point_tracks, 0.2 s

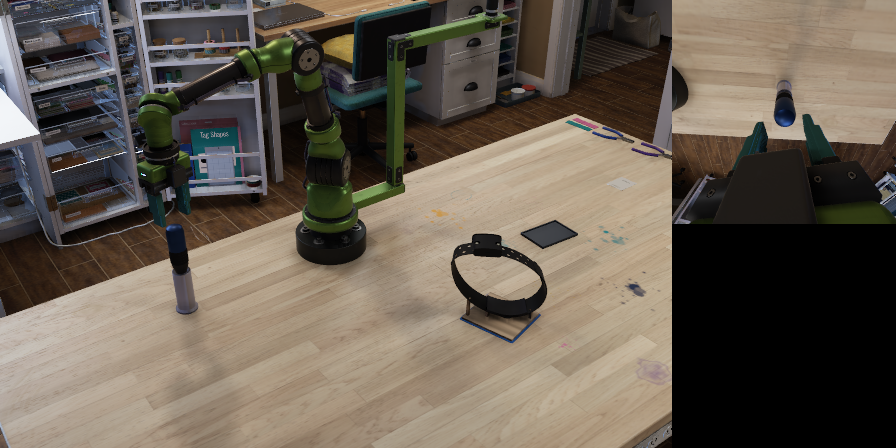R -329 -21 1531, 3 86 51, -66 41 -64, 52. Camera 1757, -3 -86 -52
0: (162.1, 158.7, 1.469)
1: (185.0, 205.5, 1.554)
2: (156.7, 219.8, 1.508)

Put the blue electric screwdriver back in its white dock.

done
